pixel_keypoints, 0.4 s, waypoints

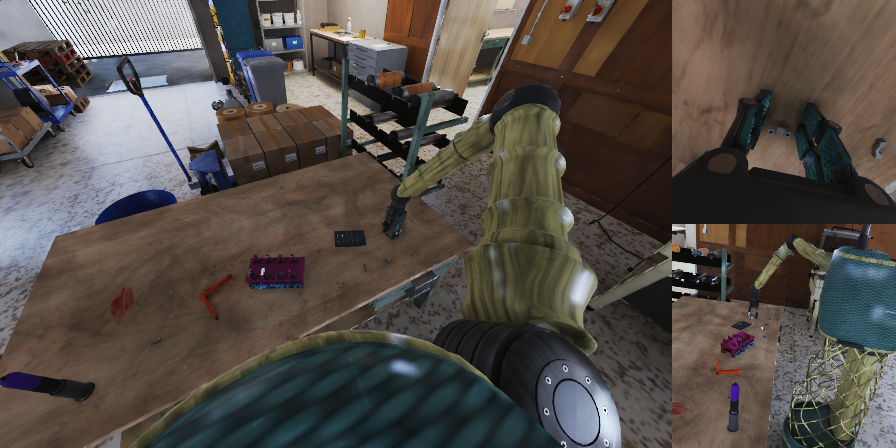R 270 35 1100, 0 69 73, 62 57 -54, 44. Base. Head -27 47. Camera 1607, 0 -68 -73

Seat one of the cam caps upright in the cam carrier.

R558483500550506497558514504
